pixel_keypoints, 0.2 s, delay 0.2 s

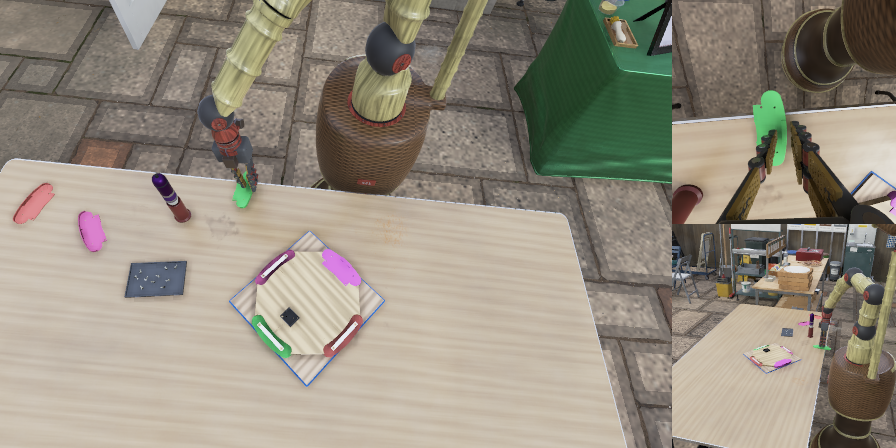R -269 -128 1067, 5 49 87, 100 4 -8, 22. Base. Camera 959, 8 -44 -89

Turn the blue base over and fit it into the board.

R401399502404436502420437502
